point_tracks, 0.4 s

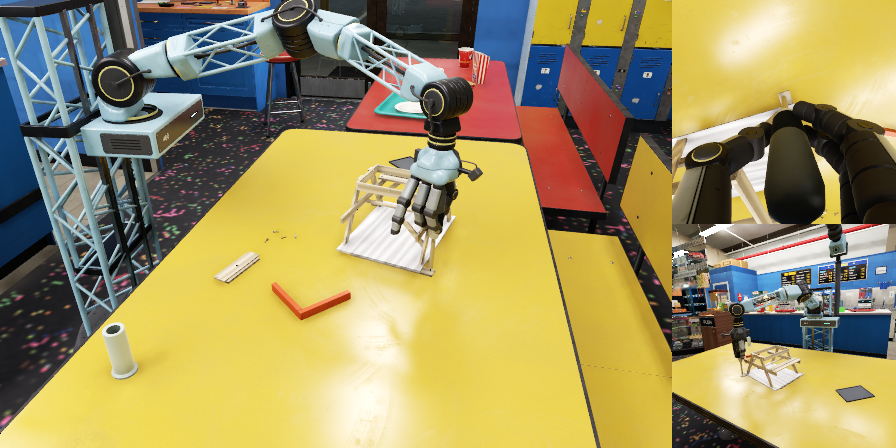R 224 -14 1197, -1 88 48, -73 32 -60, 24, tips 0 -22 175, 30 18 177, 0 26 178, -30 95 176. Base. Camera 729, -1 -87 -49
0: (437.3, 168.9, 1.140)
1: (437.7, 214.0, 1.211)
2: (425.8, 220.1, 1.184)
3: (0.000, -0.022, 0.175)
4: (0.030, 0.018, 0.177)
5: (0.000, 0.026, 0.178)
6: (-0.030, 0.095, 0.176)
base: (0.000, 0.000, 0.000)

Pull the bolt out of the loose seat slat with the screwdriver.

0: (437.2, 167.9, 1.139)
1: (435.7, 214.2, 1.206)
2: (427.8, 218.2, 1.188)
3: (0.000, 0.002, 0.166)
4: (0.030, 0.000, 0.170)
5: (0.000, 0.003, 0.169)
